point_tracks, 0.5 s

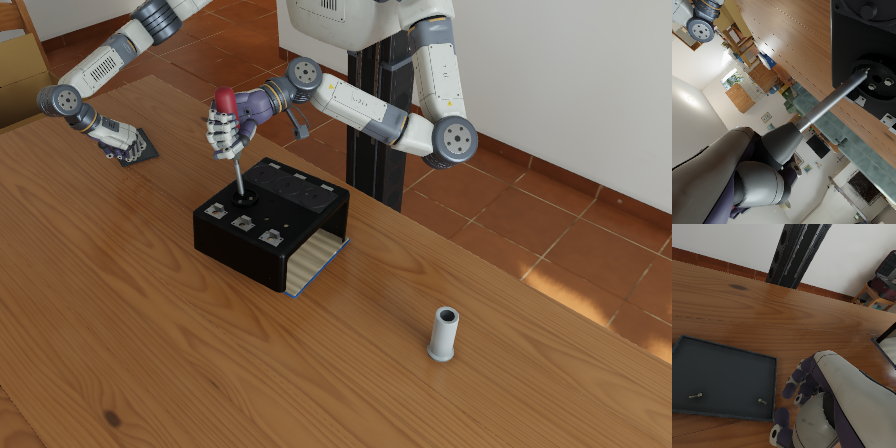R -522 -165 1428, -10 63 77, 98 -9 20, 4, tips 17 33 107, 18 60 108, 7 43 74, -10 40 66, -21 39 60. L -206 -129 1008, -21 69 -69, 95 0 -30, 0, tips 36 -65 102, 19 -35 73, 5 -33 72, -9 -28 68, -21 -28 67. Base. Camera 1611, 0 -75 -66
0: (115.9, 119.7, 1.336)
1: (120.0, 157.1, 1.426)
2: (130.0, 156.5, 1.431)
3: (0.017, 0.033, 0.107)
4: (0.018, 0.060, 0.108)
5: (0.007, 0.043, 0.074)
6: (-0.010, 0.040, 0.066)
7: (-0.021, 0.039, 0.060)
10: (240.3, 111.4, 1.091)
11: (223.0, 149.5, 1.005)
12: (212.8, 149.9, 1.011)
13: (0.036, -0.065, 0.102)
14: (0.019, -0.035, 0.073)
15: (0.005, -0.033, 0.072)
16: (-0.009, -0.028, 0.068)
17: (-0.021, -0.028, 0.067)
base: (0.000, 0.000, 0.000)

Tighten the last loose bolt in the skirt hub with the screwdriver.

0: (116.0, 119.4, 1.336)
1: (120.1, 156.9, 1.426)
2: (130.1, 156.3, 1.431)
5: (0.007, 0.044, 0.074)
10: (240.3, 110.6, 1.090)
11: (223.0, 148.8, 1.005)
12: (212.9, 149.2, 1.011)
13: (0.033, -0.074, 0.096)
14: (0.021, -0.042, 0.053)
15: (0.006, -0.046, 0.059)
16: (-0.010, -0.044, 0.055)
17: (-0.022, -0.040, 0.045)
